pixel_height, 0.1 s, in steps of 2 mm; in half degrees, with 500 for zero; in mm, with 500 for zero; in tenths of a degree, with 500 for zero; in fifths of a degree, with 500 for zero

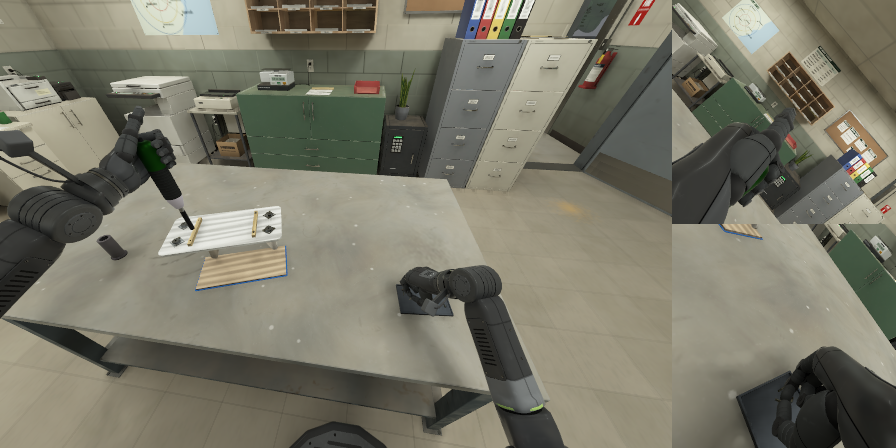R 217 586 351, 3 100 2, -53 0 85, 0, tips 18 41 106, 19 54 107, 7 44 68, -10 42 61, -22 40 55. L -322 169 461, 83 -7 56, 56 12 -82, 0, tips 65 -95 80, 22 -41 77, 5 -39 77, -11 -36 75, -29 -44 76. Base. Head 7 38. Camera 1377, 0 65 76, 100 0 0

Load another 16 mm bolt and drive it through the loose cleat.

R415293408511504480500t500501500i501498499m500500500r500500500l500500499 L203142604499512501501t499500500i500499496m500499494r500499496l500501498 B500500500
